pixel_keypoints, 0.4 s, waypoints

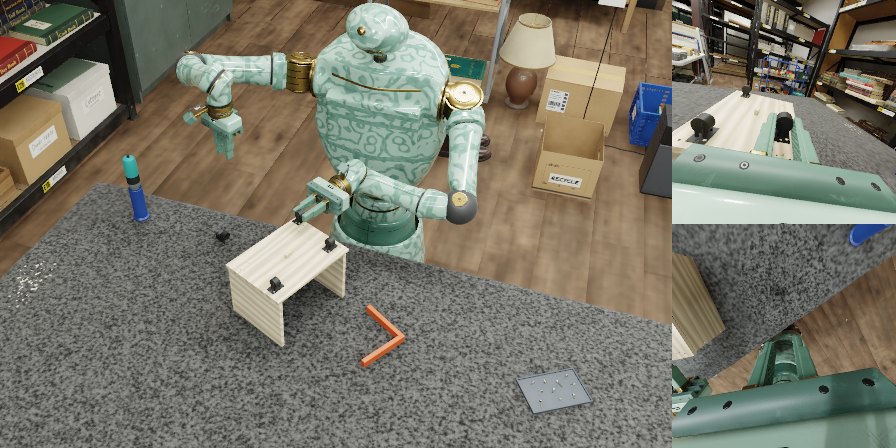R -295 -192 1793, -1 75 66, -74 -45 50, 26. L -86 -26 1706, -67 49 -56, -74 -46 49, 22. Base. Camera 2087, 2 -75 -66

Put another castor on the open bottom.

R384333500394396500383386500 L496460508460489507469497510 B500500500
